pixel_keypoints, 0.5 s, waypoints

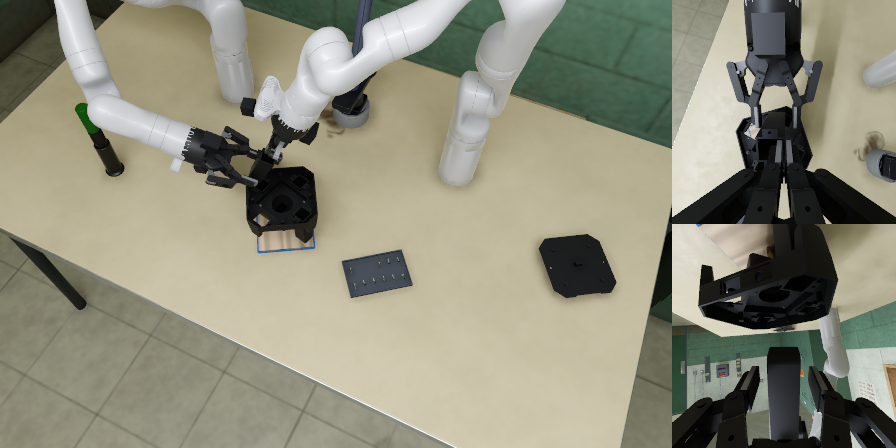R -183 -121 1259, 90 34 28, 21 -89 40, 54. L -129 -158 1188, -39 32 86, 21 -88 43, 1. Camera 1987, 1 -52 -85

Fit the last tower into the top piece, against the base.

R297305433334381476347339478 L437354499432400500428408501
